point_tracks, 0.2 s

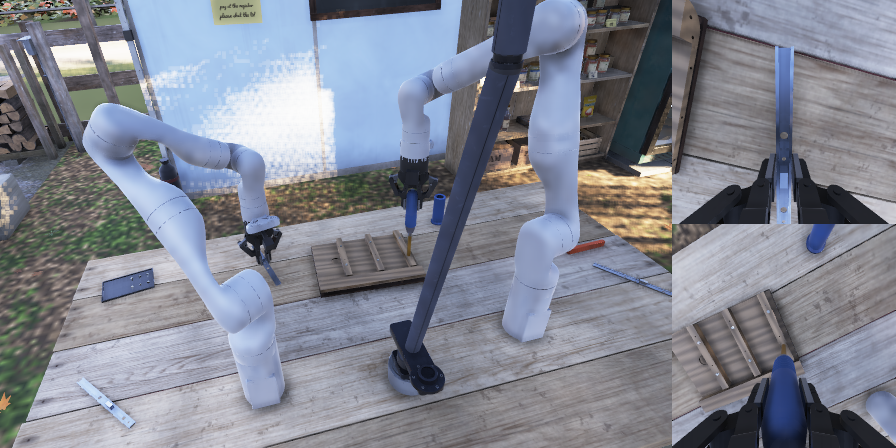R 215 -64 1164, 5 83 56, 97 9 -23, 32. L -216 96 1225, 5 83 56, -88 30 -37, 15. Camera 1596, -5 -83 -56
0: (413.2, 161.8, 1.097)
1: (401.7, 199.7, 1.170)
2: (420.3, 201.1, 1.158)
10: (256.2, 221.9, 1.157)
11: (256.8, 257.3, 1.218)
12: (268.1, 253.4, 1.231)

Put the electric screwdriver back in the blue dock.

0: (414.4, 152.8, 1.081)
1: (404.4, 191.8, 1.153)
2: (419.7, 193.0, 1.144)
10: (266.6, 217.1, 1.154)
11: (269.2, 251.9, 1.217)
12: (275.6, 249.9, 1.224)
